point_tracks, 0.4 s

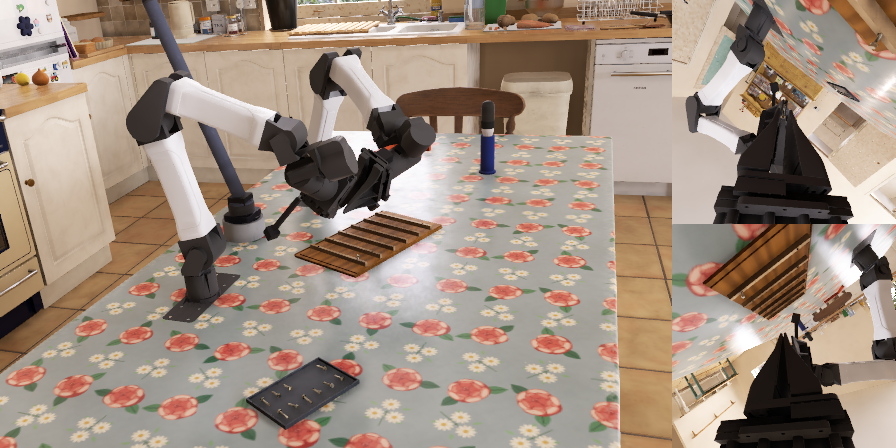R -10 -20 1359, 43 19 88, -68 -58 45, 2. L 18 -34 1386, -72 48 -50, 68 59 -44, 12. Camera 1389, -7 -92 -38
0: (302.1, 200.3, 1.253)
1: (333.8, 216.3, 1.355)
2: (326.5, 210.1, 1.364)
10: (384.4, 180.0, 1.446)
11: (349.4, 210.7, 1.379)
12: (338.6, 201.7, 1.393)

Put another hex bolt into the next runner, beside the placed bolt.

0: (301.9, 200.6, 1.254)
1: (333.3, 216.4, 1.356)
2: (326.6, 210.6, 1.365)
10: (383.9, 179.9, 1.444)
11: (348.9, 210.5, 1.377)
12: (338.0, 201.4, 1.391)
